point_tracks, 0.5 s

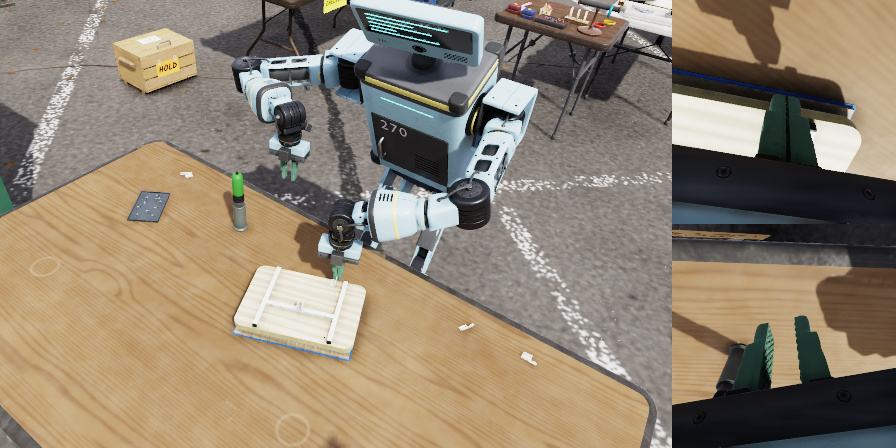R -143 -150 1588, -7 75 65, 94 28 -22, 20. L 5 139 1435, -7 75 65, 97 20 -13, 1. Base. Camera 1094, 7 -75 -65
0: (288.7, 140.4, 1.509)
1: (282.2, 172.3, 1.592)
2: (294.3, 175.7, 1.583)
10: (339.9, 241.6, 1.356)
11: (340.4, 274.0, 1.433)
12: (333.2, 272.4, 1.436)
base: (0.000, 0.000, 0.000)

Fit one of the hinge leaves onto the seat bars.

10: (339.5, 242.0, 1.357)
11: (342.9, 274.8, 1.433)
12: (330.5, 272.1, 1.438)
